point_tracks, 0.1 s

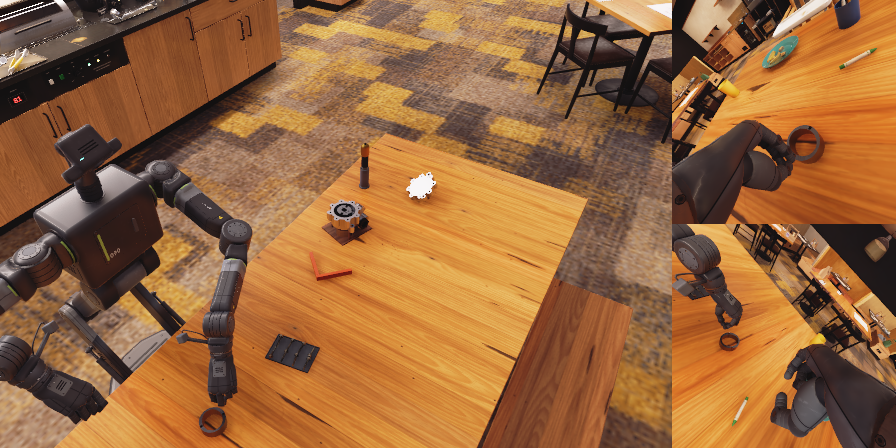R -566 423 1154, 2 74 67, 97 14 -18, 11, tips 17 29 106, 17 65 108, 6 44 74, -10 40 66, -21 39 60. L -322 486 1418, 1 74 68, -7 -68 73, 0, tips 16 -44 122, 24 -53 125, 6 -51 124, -10 -42 56, -22 -41 51. Base. Camera 1383, -2 -74 -67
0: (68.4, 380.0, 1.073)
1: (82.0, 406.3, 1.157)
2: (93.9, 409.1, 1.151)
3: (0.017, 0.029, 0.106)
4: (0.017, 0.065, 0.108)
5: (0.006, 0.044, 0.074)
6: (-0.010, 0.040, 0.066)
7: (-0.021, 0.039, 0.060)
10: (212.9, 372.9, 1.337)
11: (220.9, 392.4, 1.426)
12: (220.1, 399.0, 1.411)
13: (0.016, -0.044, 0.122)
14: (0.024, -0.053, 0.125)
15: (0.006, -0.051, 0.124)
16: (-0.010, -0.042, 0.056)
17: (-0.022, -0.041, 0.051)
base: (0.000, 0.000, 0.000)

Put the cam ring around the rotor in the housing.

0: (68.3, 380.1, 1.073)
1: (82.0, 406.4, 1.157)
2: (93.8, 409.2, 1.151)
7: (-0.021, 0.039, 0.059)
10: (208.9, 378.2, 1.327)
11: (218.4, 387.0, 1.439)
12: (215.1, 415.3, 1.377)
13: (0.015, 0.000, 0.125)
14: (0.025, -0.091, 0.127)
15: (0.007, -0.089, 0.127)
16: (-0.010, -0.040, 0.064)
17: (-0.022, -0.040, 0.056)
